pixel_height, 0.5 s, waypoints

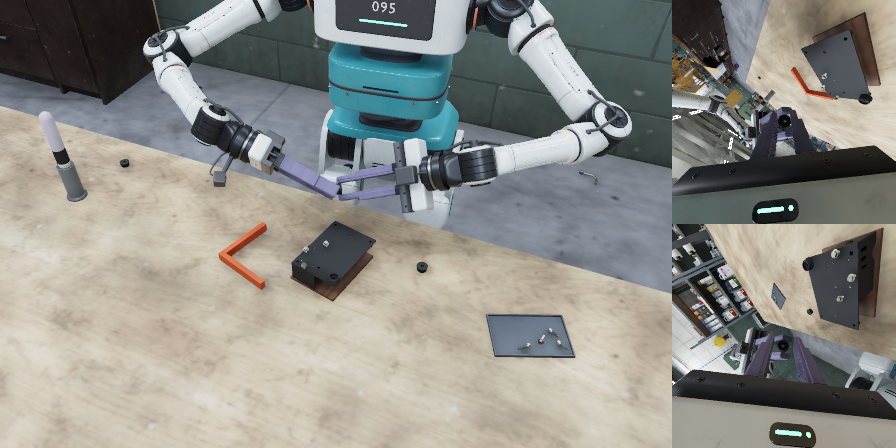R -14 721 861, 88 40 -27, -11 71 70, 36. L 14 720 867, -88 41 26, 12 71 -70, 23. Base. Camera 918, 0 68 73, 100 1 0

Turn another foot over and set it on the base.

R330190197500500500464 L344187199500500500478 B500500500
